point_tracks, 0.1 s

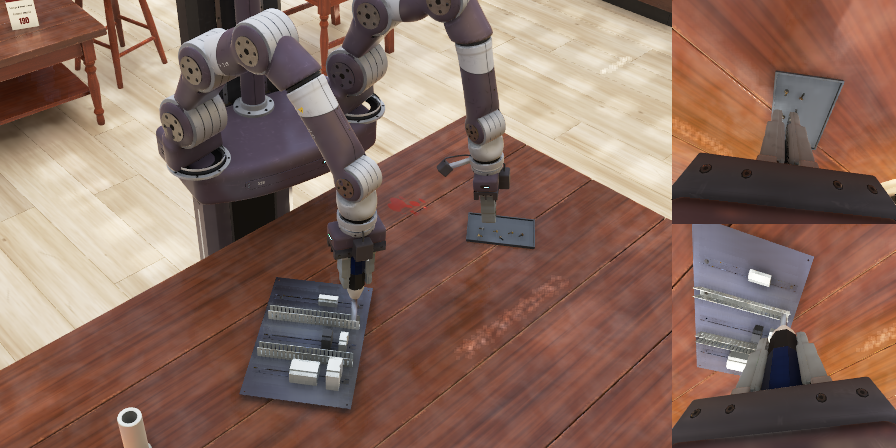R 36 97 1569, 0 77 63, 95 -19 23, 33. L 328 -20 1833, 14 79 60, 22 -61 76, 8. Base. Camera 1218, 1 -77 -64
0: (355.7, 225.4, 1.493)
1: (340.9, 278.7, 1.563)
2: (368.0, 273.0, 1.575)
10: (486.0, 167.5, 1.761)
11: (488.5, 209.8, 1.844)
12: (487.4, 217.7, 1.823)
base: (0.000, 0.000, 0.000)

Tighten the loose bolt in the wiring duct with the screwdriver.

0: (355.9, 226.3, 1.495)
1: (349.5, 277.7, 1.568)
2: (360.0, 275.5, 1.573)
10: (486.0, 167.6, 1.761)
11: (488.6, 209.8, 1.844)
12: (487.4, 217.9, 1.822)
